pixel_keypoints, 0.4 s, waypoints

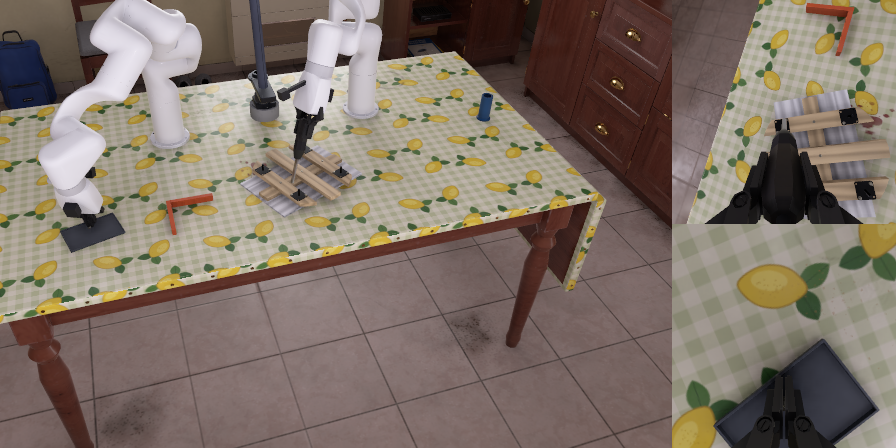R -671 -17 1792, 0 55 83, 100 7 -4, 2. L -86 -264 1806, -26 91 32, -57 -41 71, 31. Camera 1961, 3 -76 -65

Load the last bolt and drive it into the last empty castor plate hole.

R240449499252488499257489499 L478290498465352492469355504
